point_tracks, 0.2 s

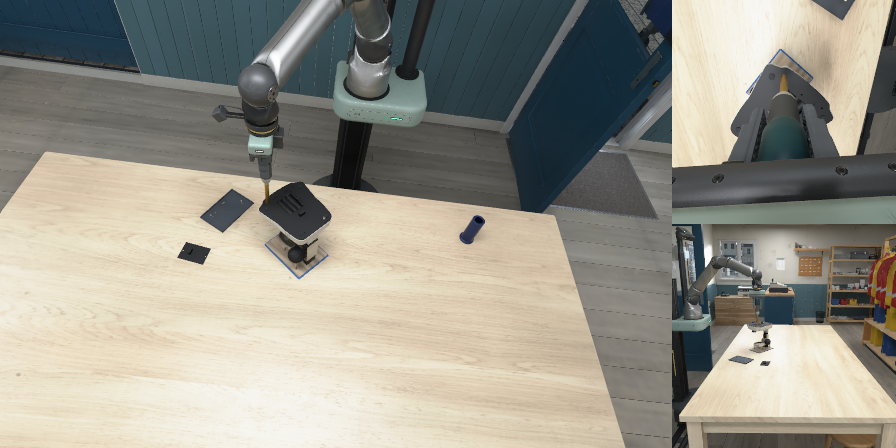R -168 -136 910, -9 57 82, 0 -82 57, 34. Base. Camera 1788, 9 -57 -82
0: (261.2, 126.9, 0.812)
1: (263.2, 174.4, 0.895)
2: (265.7, 157.6, 0.926)
base: (0.000, 0.000, 0.000)

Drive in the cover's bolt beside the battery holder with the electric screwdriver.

0: (261.2, 129.0, 0.816)
1: (263.4, 174.4, 0.902)
2: (265.4, 160.6, 0.927)
